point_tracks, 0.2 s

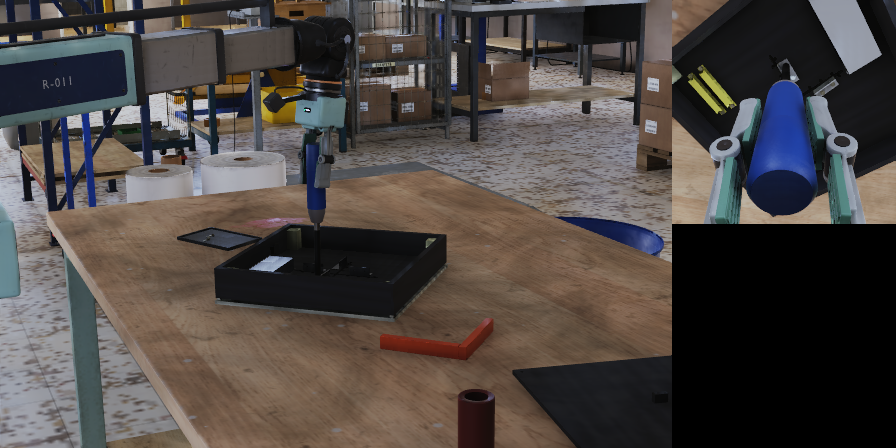R -35 -78 1851, -9 98 15, -61 -18 78, 31. Base. Camera 583, -2 -97 -25
0: (319.9, 103.3, 1.833)
1: (322.9, 178.1, 1.832)
2: (304.7, 173.7, 1.871)
base: (0.000, 0.000, 0.000)

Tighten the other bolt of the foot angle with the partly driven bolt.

0: (320.6, 103.2, 1.834)
1: (322.2, 177.6, 1.836)
2: (307.4, 174.1, 1.868)
